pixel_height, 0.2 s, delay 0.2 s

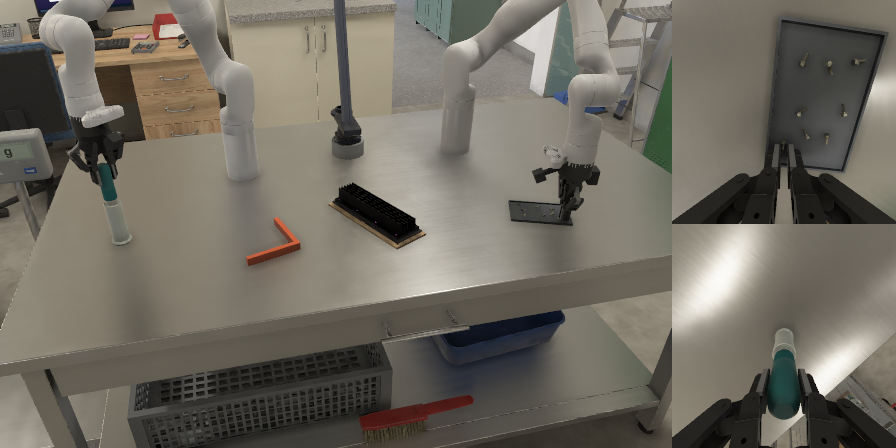R -542 589 1153, 0 100 0, -61 0 -79, 31. L 551 748 1202, 0 100 1, 6 -1 100, 7. Camera 778, -1 54 84, 100 2 0

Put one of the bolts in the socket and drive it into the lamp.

R103171189500500500469 L564211026500500500495
